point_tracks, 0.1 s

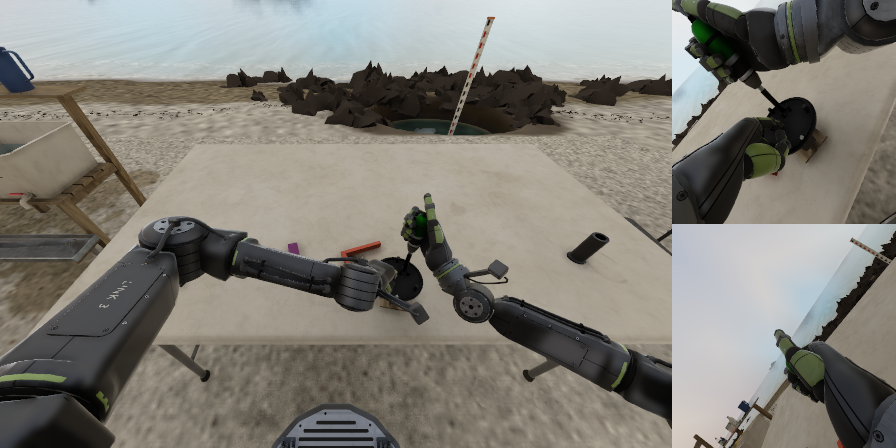R 133 -10 525, -92 -39 7, 37 -75 55, 0, tips 66 95 79, 22 47 83, 5 38 74, -11 37 72, -28 43 74. L 103 173 578, 3 69 72, -50 64 -59, 0, tips 33 -78 95, 29 -110 121, 5 -40 64, -9 -38 59, -22 -37 55. Base. Head 0 45. Camera 592, 0 -71 -71
0: (446.8, 240.2, 0.516)
1: (394.1, 222.0, 0.520)
2: (396.2, 215.3, 0.531)
3: (0.066, 0.095, 0.079)
4: (0.022, 0.047, 0.083)
5: (0.005, 0.038, 0.074)
6: (-0.011, 0.037, 0.072)
7: (-0.028, 0.043, 0.074)
10: (383.3, 266.7, 0.491)
11: (375.8, 297.6, 0.572)
12: (379.0, 290.9, 0.583)
13: (0.033, -0.078, 0.095)
14: (0.029, -0.110, 0.121)
15: (0.005, -0.040, 0.064)
16: (-0.009, -0.038, 0.059)
17: (-0.022, -0.037, 0.055)
base: (0.000, 0.000, 0.000)
head: (0.001, 0.786)

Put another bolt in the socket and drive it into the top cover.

0: (446.1, 241.7, 0.519)
1: (393.9, 223.4, 0.522)
2: (396.0, 216.7, 0.533)
3: (0.064, 0.096, 0.080)
4: (0.022, 0.047, 0.081)
5: (0.005, 0.039, 0.071)
6: (-0.012, 0.038, 0.070)
7: (-0.028, 0.043, 0.072)
10: (383.1, 268.1, 0.496)
11: (374.7, 299.7, 0.575)
12: (377.9, 293.1, 0.587)
13: (0.033, -0.078, 0.094)
14: (0.028, -0.099, 0.125)
16: (-0.010, -0.038, 0.059)
